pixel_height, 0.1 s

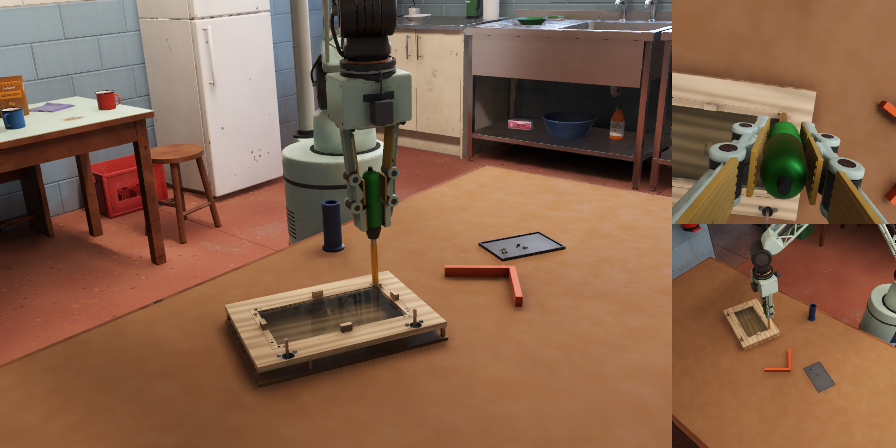R 41 406 1136, 0 100 4, 94 -1 35, 31. Base. Camera 574, -2 35 94, 100 5 0

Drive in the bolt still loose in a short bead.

R371211170499500500489
